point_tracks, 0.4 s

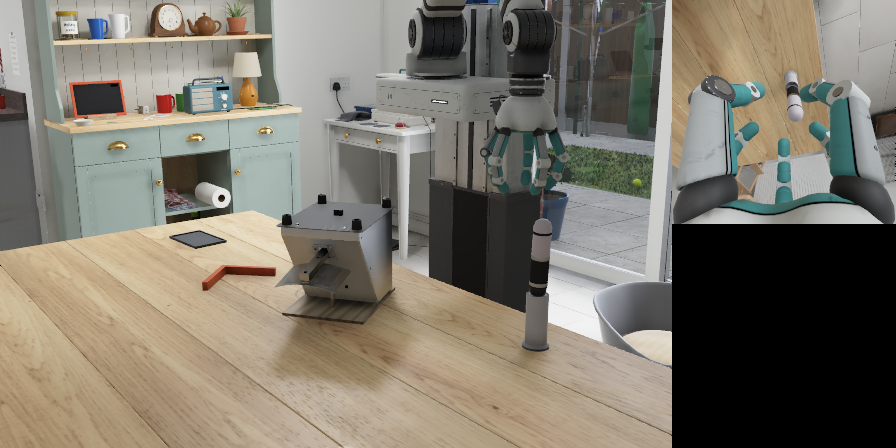R 323 -73 1386, 1 97 24, 78 14 -60, 73, tips 0 -48 146, 40 -13 146, 25 34 146, -25 35 146, -41 -13 146. Base. Camera 571, -2 -97 -24
0: (524.7, 111.1, 1.357)
1: (497.2, 177.8, 1.414)
2: (546.7, 183.7, 1.359)
3: (0.000, -0.048, 0.146)
4: (0.040, -0.013, 0.146)
5: (0.025, 0.034, 0.146)
6: (-0.025, 0.035, 0.146)
7: (-0.041, -0.013, 0.146)
base: (0.000, 0.000, 0.000)

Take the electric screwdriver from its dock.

0: (544.6, 110.5, 1.334)
1: (517.4, 178.7, 1.387)
2: (565.0, 184.0, 1.339)
3: (0.000, -0.043, 0.146)
4: (0.041, -0.013, 0.146)
5: (0.025, 0.035, 0.146)
7: (-0.040, -0.013, 0.146)
